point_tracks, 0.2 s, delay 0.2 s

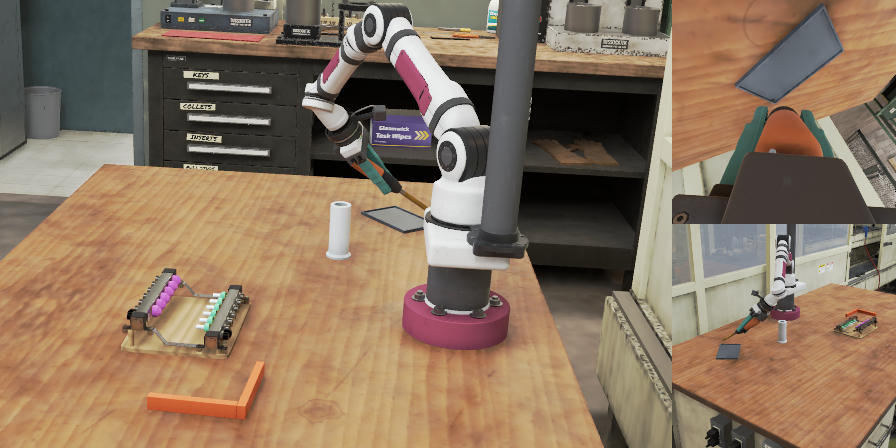R 102 -88 2033, 55 64 54, 8 -69 72, 32. Camera 652, 5 -95 -31
0: (352.9, 140.9, 1.968)
1: (383.7, 188.9, 2.014)
2: (384.9, 172.3, 2.052)

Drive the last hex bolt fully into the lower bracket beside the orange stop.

0: (351.1, 144.2, 1.968)
1: (383.2, 186.5, 2.026)
2: (383.6, 180.1, 2.040)
